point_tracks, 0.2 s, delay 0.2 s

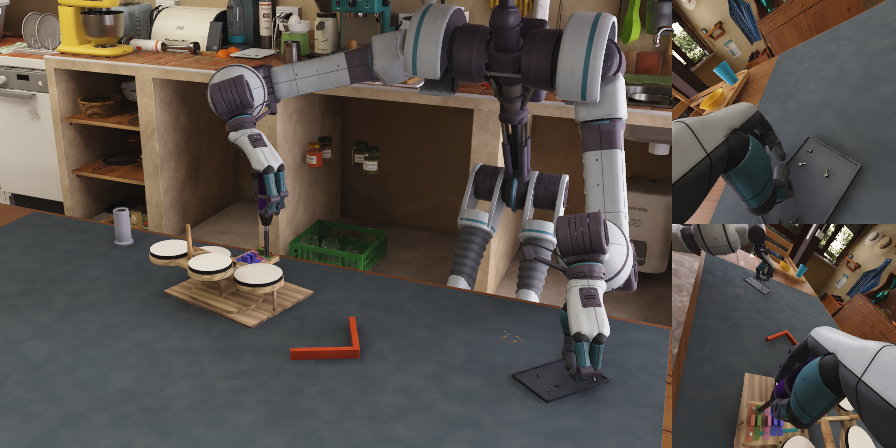R -152 -41 1726, 0 93 37, 51 32 -80, 25, tips 22 35 153, 34 78 154, 9 81 153. L 424 268 1393, -4 94 34, -4 -34 94, 0, tips 24 -45 133, 27 -72 135, 8 -54 93. Base. Camera 1547, 0 -93 -37
0: (264.4, 151.8, 1.682)
1: (261.5, 201.3, 1.744)
2: (270.5, 207.4, 1.708)
3: (0.022, 0.035, 0.153)
4: (0.034, 0.078, 0.154)
5: (0.009, 0.081, 0.153)
10: (583.2, 312.7, 1.353)
11: (571.6, 370.7, 1.403)
12: (575.3, 376.6, 1.384)
13: (0.024, -0.045, 0.133)
14: (0.027, -0.072, 0.135)
15: (0.008, -0.054, 0.093)
base: (0.000, 0.000, 0.000)

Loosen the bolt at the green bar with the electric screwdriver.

0: (264.2, 151.7, 1.682)
1: (261.2, 202.6, 1.735)
2: (270.5, 205.8, 1.717)
3: (0.023, 0.059, 0.145)
4: (0.032, 0.068, 0.151)
5: (0.008, 0.068, 0.149)
10: (583.4, 313.0, 1.353)
11: (571.7, 371.0, 1.403)
12: (575.4, 376.9, 1.384)
14: (0.027, -0.071, 0.135)
15: (0.009, -0.055, 0.093)
